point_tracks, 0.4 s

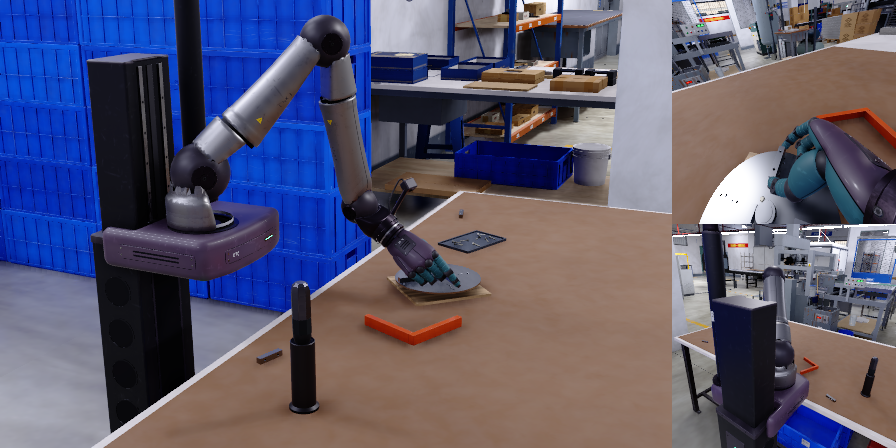R 232 110 1836, 67 62 41, 31 27 -91, 30, tips 15 16 125, 15 78 126, 6 45 63, -10 43 56, -22 42 51. Base. Camera 682, -1 -96 -29
0: (410.8, 240.6, 1.787)
1: (442.5, 272.4, 1.859)
2: (452.8, 280.2, 1.813)
3: (0.015, 0.016, 0.125)
4: (0.015, 0.078, 0.126)
5: (0.006, 0.045, 0.063)
6: (-0.010, 0.043, 0.056)
7: (-0.022, 0.042, 0.051)
base: (0.000, 0.000, 0.000)

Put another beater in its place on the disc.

0: (408.8, 245.7, 1.788)
1: (442.6, 278.0, 1.853)
2: (449.8, 283.5, 1.821)
3: (0.016, 0.031, 0.122)
4: (0.016, 0.063, 0.123)
5: (0.006, 0.044, 0.063)
6: (-0.010, 0.042, 0.056)
7: (-0.021, 0.041, 0.051)
